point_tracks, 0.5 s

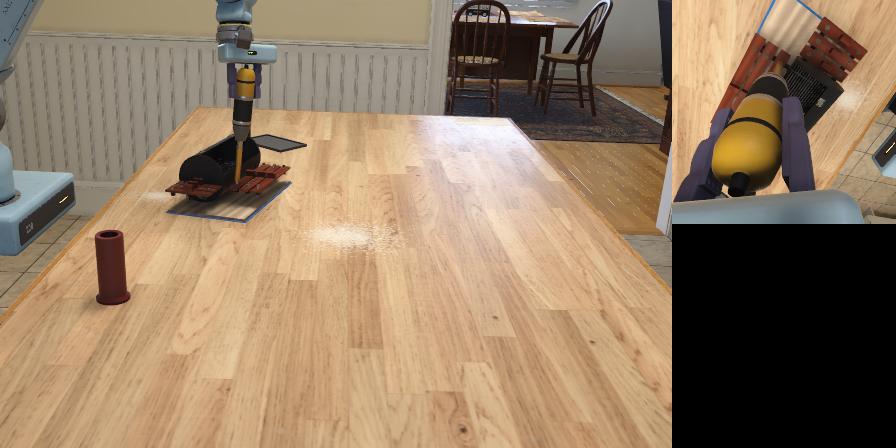R -186 -247 1437, 1 99 12, -86 6 -50, 36. Base. Camera 488, 3 -94 -34
0: (233.5, 24.6, 1.423)
1: (248.7, 90.9, 1.451)
2: (220.9, 90.2, 1.423)
base: (0.000, 0.000, 0.000)

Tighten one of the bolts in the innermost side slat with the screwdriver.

0: (233.3, 29.7, 1.426)
1: (239.9, 95.6, 1.445)
2: (229.9, 95.4, 1.435)
